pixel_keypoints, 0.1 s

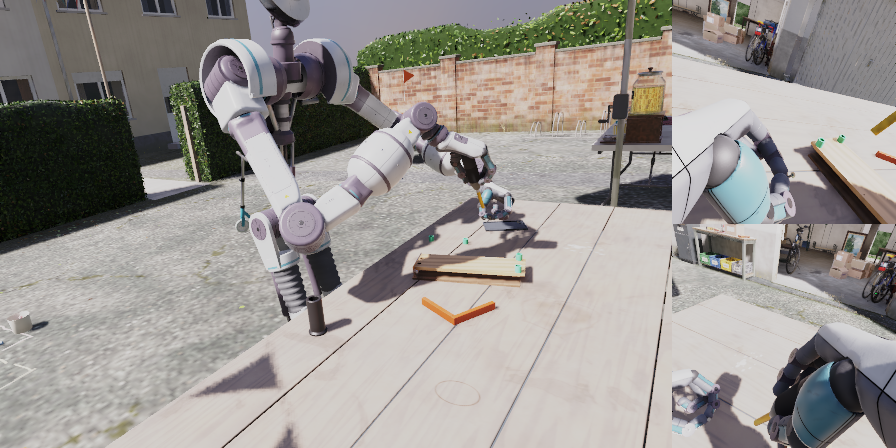R 409 -138 1312, 32 75 58, 87 0 -49, 24, tips 22 36 153, 33 79 153, 8 83 153. L 522 -11 1479, -37 84 -40, -78 -5 62, 0, tips 24 -50 132, 28 -66 135, 9 -55 81. Base. Camera 1352, -11 -95 -31

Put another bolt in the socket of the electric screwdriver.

R630377500630429497640429502t502526491i498491497m501485494 L660456486648494476654496477t501499500i500502499m500500500 B500500500
